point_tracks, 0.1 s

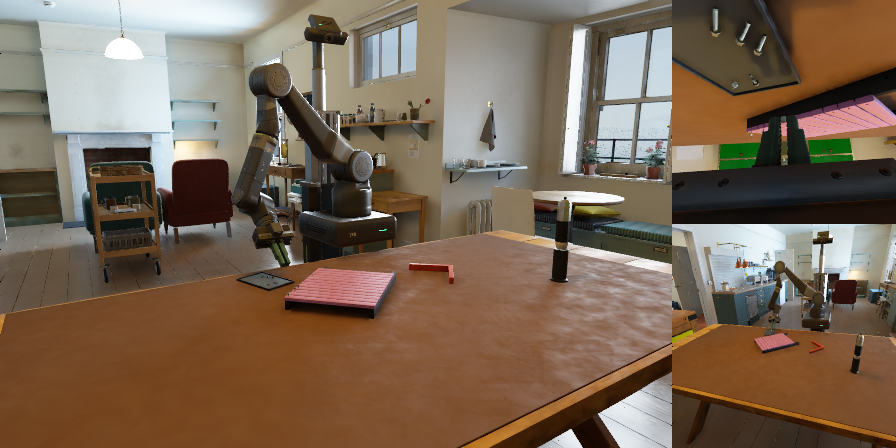R -149 109 1326, 41 75 -52, 84 -9 53, 6. Base. Camera 415, -1 -98 -19
0: (269.3, 229.4, 1.389)
1: (279.2, 261.5, 1.319)
2: (287.4, 260.3, 1.333)
base: (0.000, 0.000, 0.000)

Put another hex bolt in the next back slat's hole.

0: (272.8, 220.2, 1.338)
1: (288.4, 255.9, 1.294)
2: (293.8, 254.6, 1.308)
